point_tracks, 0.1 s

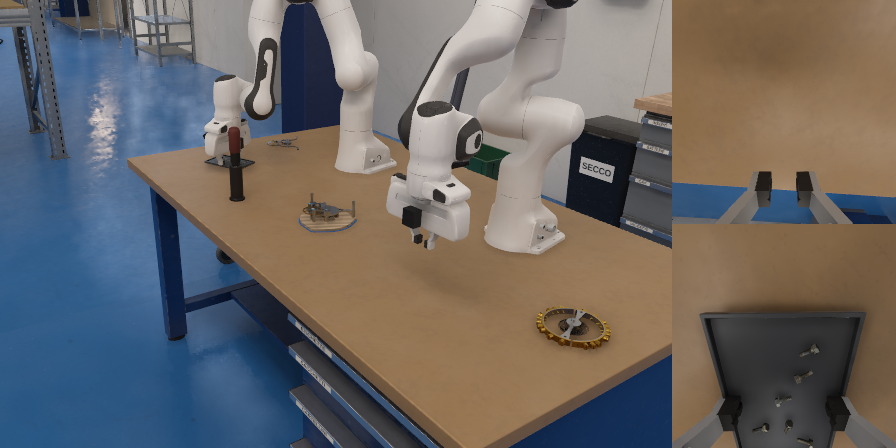R -371 -227 2206, -2 91 41, 52 -34 78, 70. L 183 34 1327, -2 92 40, 64 32 -70, 20. Camera 713, 2 -92 -40
0: (227.0, 124.3, 2.157)
1: (220.0, 161.3, 2.171)
2: (236.9, 154.6, 2.242)
10: (427.0, 185.4, 1.279)
11: (429.6, 242.4, 1.313)
12: (415.5, 235.9, 1.341)

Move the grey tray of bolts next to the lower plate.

0: (225.7, 114.8, 2.139)
1: (217.7, 152.5, 2.149)
2: (236.5, 145.4, 2.227)
10: (427.1, 185.4, 1.279)
11: (429.7, 242.4, 1.313)
12: (415.6, 235.9, 1.341)
